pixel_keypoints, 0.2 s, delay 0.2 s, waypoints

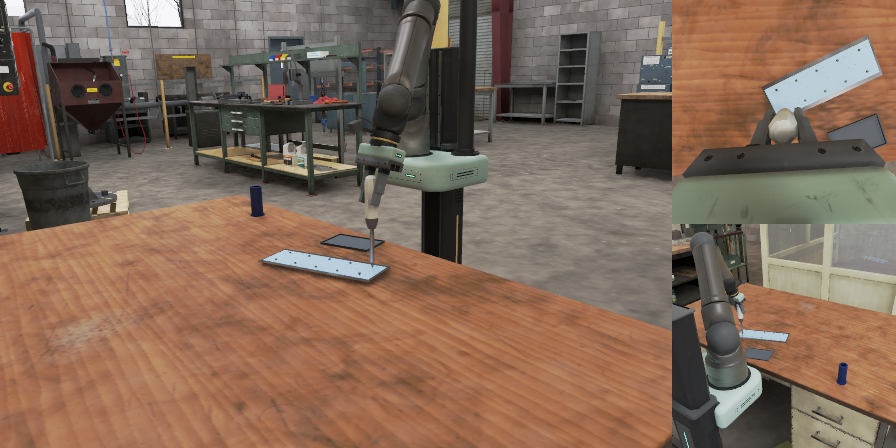R 76 -56 1262, -24 97 6, -60 -19 77, 30. Base. Camera 1209, -3 -97 -26

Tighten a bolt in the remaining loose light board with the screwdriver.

R545387501536465510529463492 B500500500
